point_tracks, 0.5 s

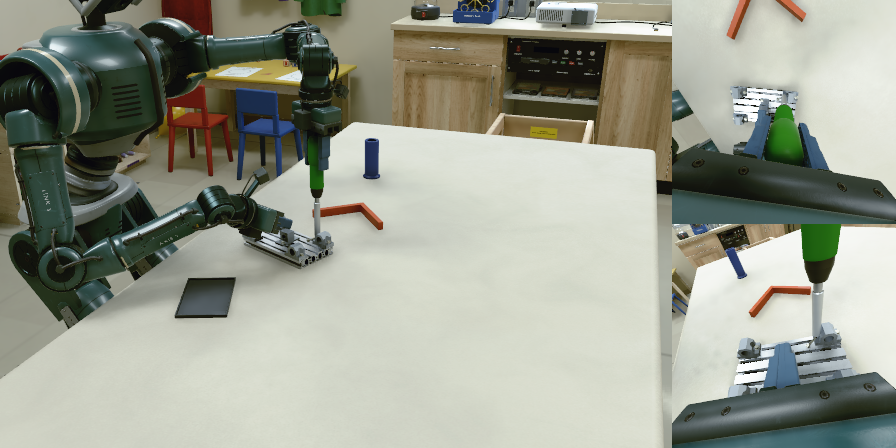R -109 -2 1571, 59 16 79, 75 25 -61, 0. L -40 -130 1513, 0 92 39, 62 31 -72, 36. Base. Camera 682, -1 -92 -39
0: (246.3, 212.4, 1.476)
1: (281.1, 220.9, 1.577)
2: (287.7, 223.2, 1.565)
10: (315.1, 103.8, 1.466)
11: (323.9, 164.0, 1.493)
12: (307.6, 157.3, 1.533)
base: (0.000, 0.000, 0.000)

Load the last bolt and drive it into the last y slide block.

0: (246.3, 212.3, 1.476)
1: (281.0, 220.9, 1.577)
2: (287.7, 223.2, 1.565)
10: (314.7, 104.4, 1.465)
11: (322.1, 164.0, 1.496)
12: (308.7, 158.5, 1.529)
